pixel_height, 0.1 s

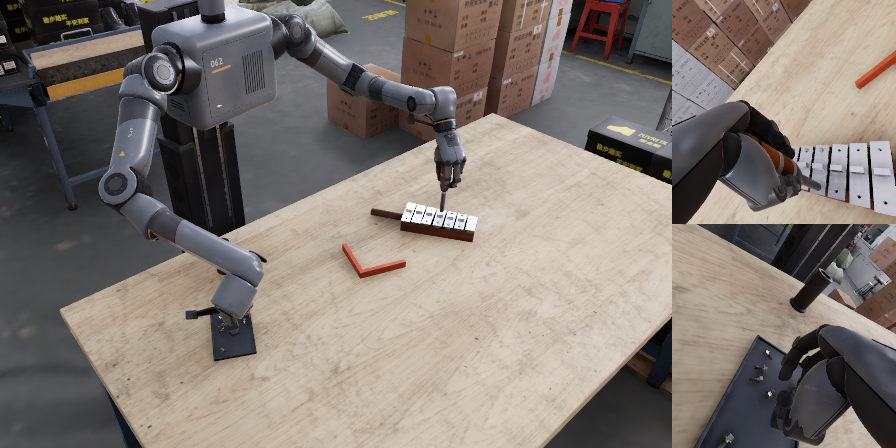R -243 970 924, -1 100 3, -15 -3 99, 3, tips 17 33 107, 25 60 109, 6 44 75, -13 40 67. L 299 843 1353, -1 100 2, -32 -2 95, 20, tips 17 -27 123, 25 -62 124, 6 -65 124, -14 -43 56. Base. Camera 991, 0 59 81, 100 1 0

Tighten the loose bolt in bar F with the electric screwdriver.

R234324021500500500501t500500500i500500500m500500500r500500500 L443181141500500500485t501468488i500513495m499516494r500500500 B500500500
